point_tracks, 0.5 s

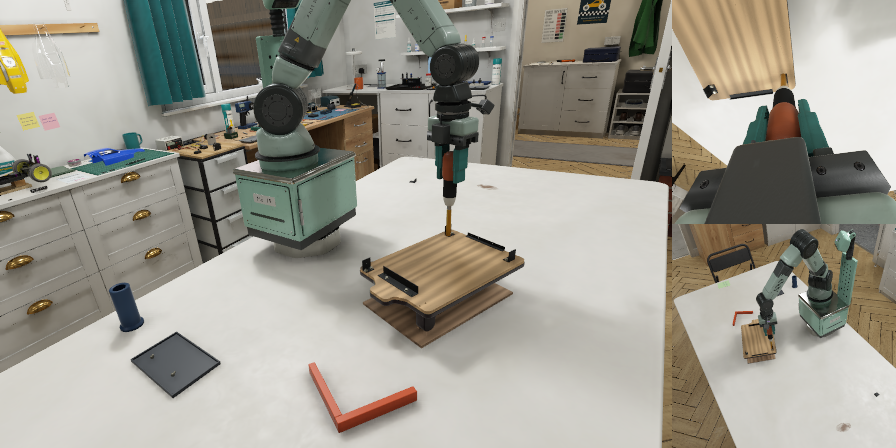R 248 -107 882, 8 91 41, -58 -29 76, 34. Camera 517, -8 -91 -41
0: (451.6, 117.4, 0.832)
1: (459.9, 176.2, 0.861)
2: (439.9, 171.2, 0.902)

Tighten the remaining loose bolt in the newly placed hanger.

0: (451.4, 115.2, 0.831)
1: (457.8, 173.6, 0.864)
2: (441.7, 169.6, 0.898)
